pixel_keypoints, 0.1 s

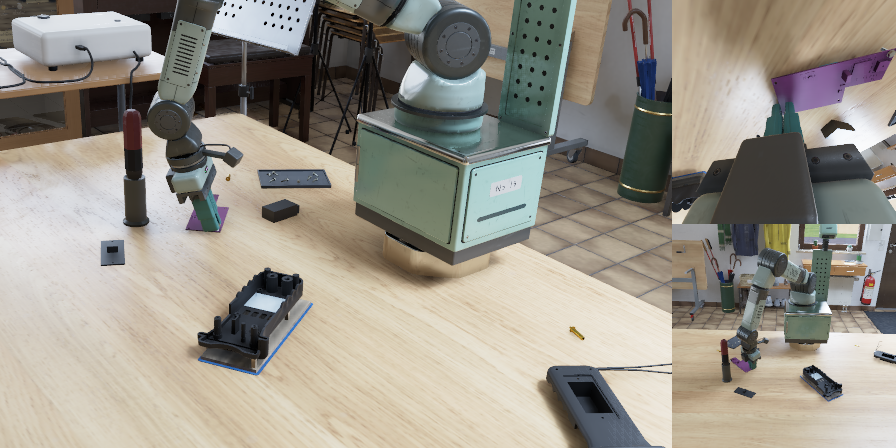R -226 -4 1517, 22 82 53, 9 -56 82, 6. Camera 1405, 6 -91 -40

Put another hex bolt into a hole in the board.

R355412500373501502377492499
